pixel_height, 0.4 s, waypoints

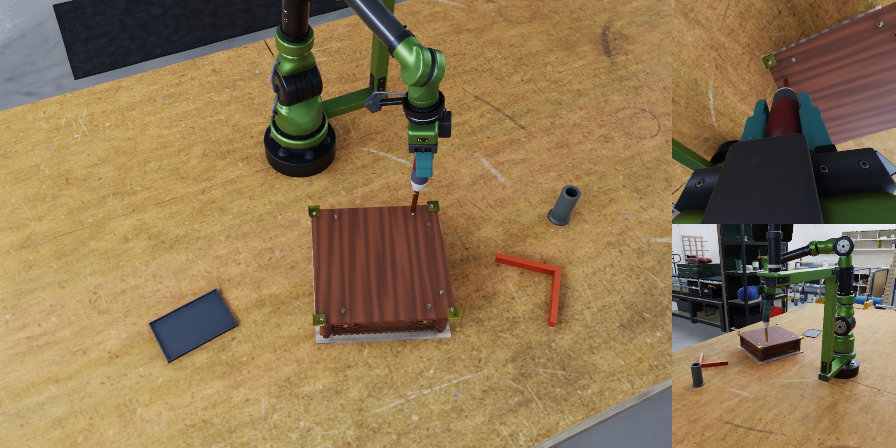R 172 849 747, 14 99 -3, -14 -1 -99, 34. Camera 1097, 1 81 58, 100 -1 0

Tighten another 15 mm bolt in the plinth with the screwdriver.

R424163243500500500491
